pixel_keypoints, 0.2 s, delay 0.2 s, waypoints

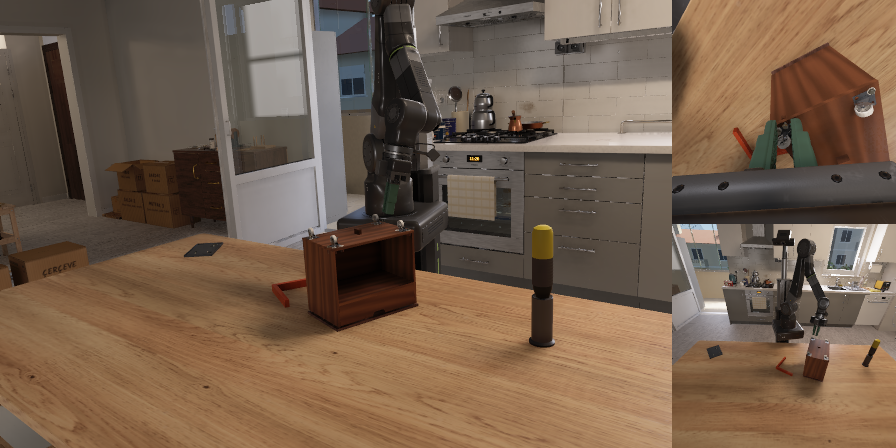R 127 -38 1370, -15 98 15, 16 18 -97, 14. Base. Camera 503, -7 -97 -23

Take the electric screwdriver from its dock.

R555398496545470497549473497 B500500500
